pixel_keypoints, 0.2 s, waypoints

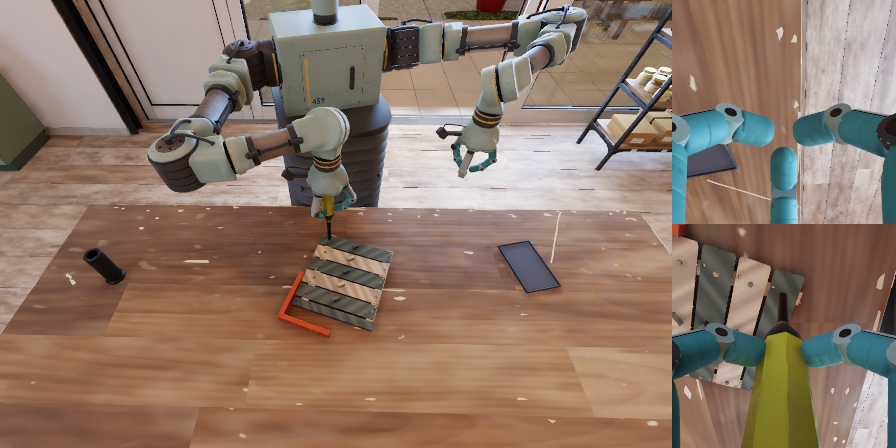R -19 -37 804, 0 62 78, 52 -67 53, 25, tips 0 -21 132, 17 10 133, -17 10 133. L 342 -141 845, 1 63 78, -45 -69 57, 15, tips 0 15 133, 14 -8 133, -14 -8 133. Base. Camera 748, -1 -63 -78

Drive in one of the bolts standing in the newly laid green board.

R492424500490482505496472496t500509495i488492491m511493492 L643362500624415497631424503t500500500i500500500m500500500 B500500500
